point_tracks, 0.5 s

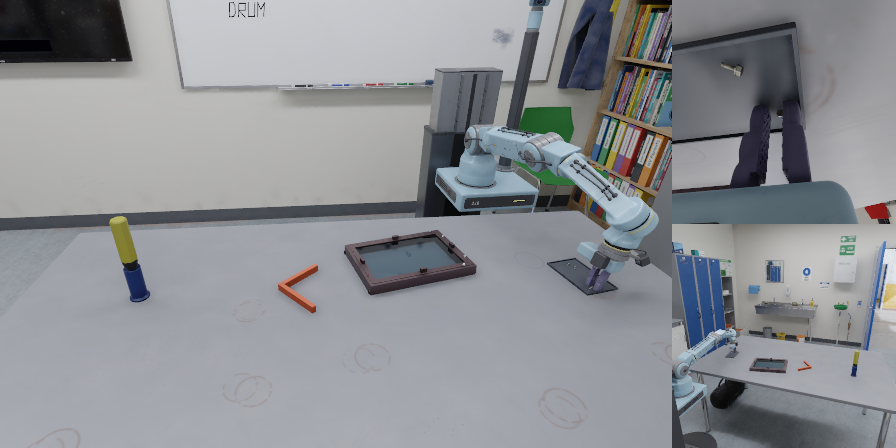R 673 157 1043, -16 89 43, 31 46 -83, 12. Base. Camera 1414, 0 -88 -48
0: (616.5, 243.6, 0.992)
1: (590.2, 280.2, 1.057)
2: (600.6, 287.5, 1.030)
base: (0.000, 0.000, 0.000)

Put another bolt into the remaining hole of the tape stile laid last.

0: (616.5, 243.9, 0.992)
1: (591.9, 281.9, 1.052)
2: (598.5, 286.4, 1.035)
